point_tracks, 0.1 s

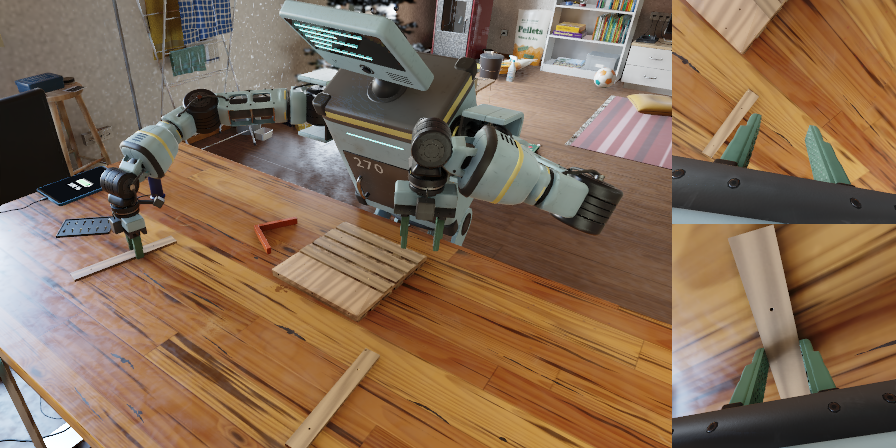R -550 72 1402, -1 85 53, 65 41 -64, 36. L 163 36 988, -1 85 53, 99 8 -11, 50. Base. Camera 818, 1 -85 -53
0: (126.2, 211.8, 1.339)
1: (131.3, 244.9, 1.420)
2: (139.2, 253.8, 1.384)
10: (425.3, 186.7, 0.924)
11: (437.4, 242.8, 0.985)
12: (400.8, 239.9, 0.992)
base: (0.000, 0.000, 0.000)

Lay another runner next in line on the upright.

0: (125.9, 210.8, 1.337)
1: (131.8, 244.8, 1.415)
2: (138.3, 252.1, 1.386)
